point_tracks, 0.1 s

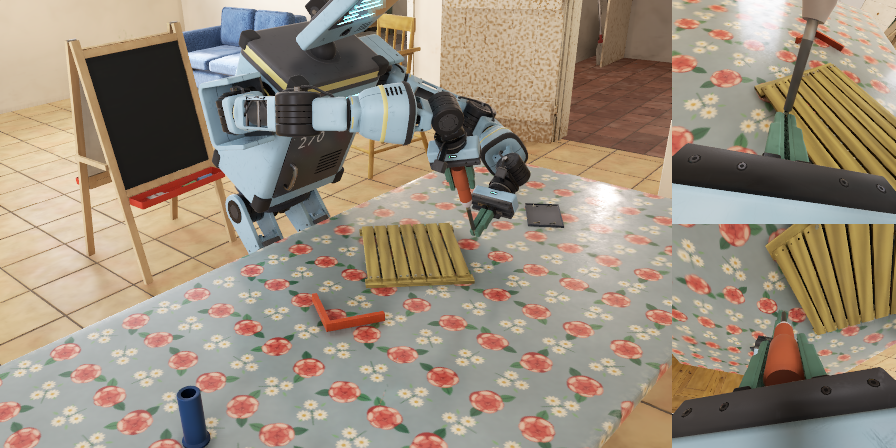R 293 -94 1534, 31 67 67, -93 7 36, 34. L 352 16 1654, -54 75 -37, -76 -25 60, 3. Base. Camera 810, -4 -90 -43
0: (451.5, 143.6, 1.453)
1: (472.9, 181.5, 1.525)
2: (449.7, 183.5, 1.544)
10: (497.0, 194.2, 1.698)
11: (471.5, 228.4, 1.660)
12: (479.5, 230.7, 1.647)
base: (0.000, 0.000, 0.000)

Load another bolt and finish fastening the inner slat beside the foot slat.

0: (452.1, 144.7, 1.456)
1: (466.1, 183.1, 1.533)
2: (457.5, 183.8, 1.541)
10: (497.0, 194.1, 1.699)
11: (471.0, 228.1, 1.661)
12: (480.0, 230.7, 1.646)
